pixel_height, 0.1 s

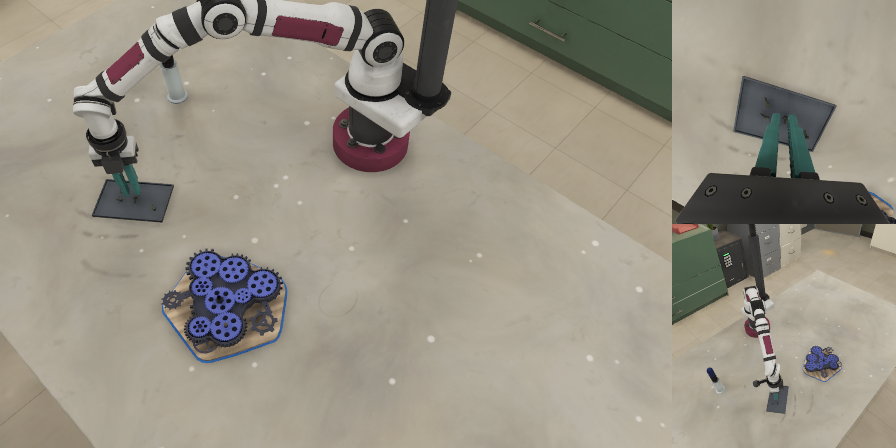R -423 992 771, 0 100 0, 99 0 11, 11. Camera 1024, 0 82 57, 100 0 0

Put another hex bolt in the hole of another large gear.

R131190026
